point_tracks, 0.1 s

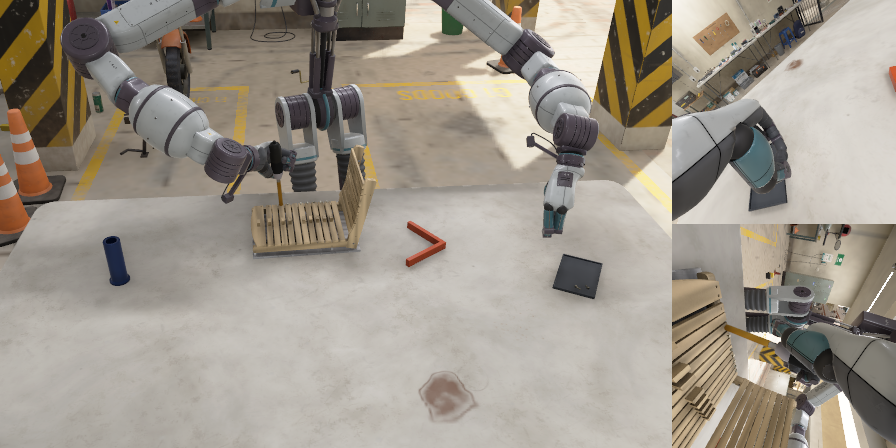R -87 -144 1710, 90 24 35, -17 -56 81, 0, tips 86 117 98, 31 58 100, 7 49 87. L 515 24 1584, -3 85 53, 27 -51 82, 0, tips 24 -51 133, 28 -65 135, 9 -55 79. Base. Camera 966, 0 -84 -54
0: (258.8, 155.6, 1.668)
1: (302.5, 170.1, 1.702)
2: (301.6, 166.3, 1.719)
3: (0.086, 0.117, 0.098)
4: (0.031, 0.058, 0.100)
5: (0.007, 0.049, 0.087)
10: (556.9, 189.5, 1.521)
11: (546.7, 230.5, 1.592)
12: (546.7, 234.8, 1.576)
13: (0.024, -0.051, 0.133)
14: (0.028, -0.065, 0.135)
15: (0.009, -0.055, 0.079)
base: (0.000, 0.000, 0.000)

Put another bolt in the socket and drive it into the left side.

0: (257.2, 161.7, 1.654)
1: (301.6, 174.1, 1.692)
2: (300.6, 169.4, 1.706)
3: (0.083, 0.118, 0.098)
4: (0.031, 0.058, 0.096)
5: (0.007, 0.051, 0.081)
10: (540.2, 178.5, 1.514)
11: (533.5, 221.9, 1.579)
12: (532.5, 225.7, 1.563)
13: (0.025, -0.055, 0.131)
14: (0.028, -0.063, 0.134)
